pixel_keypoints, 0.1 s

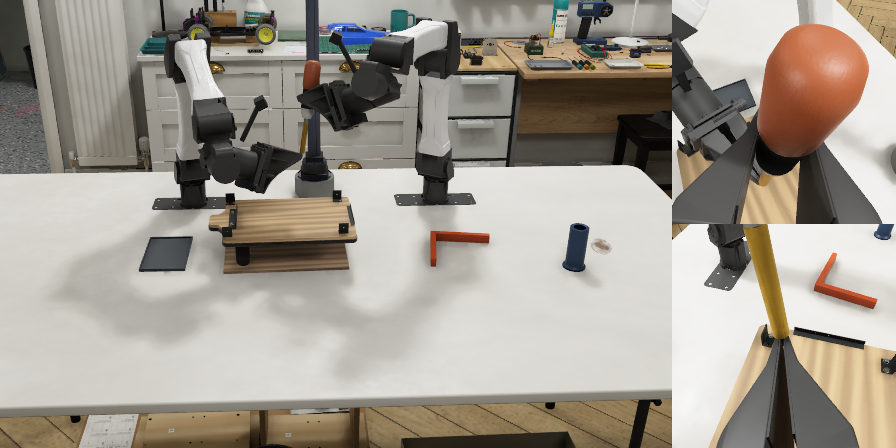R -83 -145 1697, 88 20 44, 39 23 -89, 2. L -64 -266 1678, -86 27 43, 41 -15 90, 29. Camera 835, 0 -90 -44

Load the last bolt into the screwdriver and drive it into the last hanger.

R408377500458398498461399502 L518279500473309497464309503
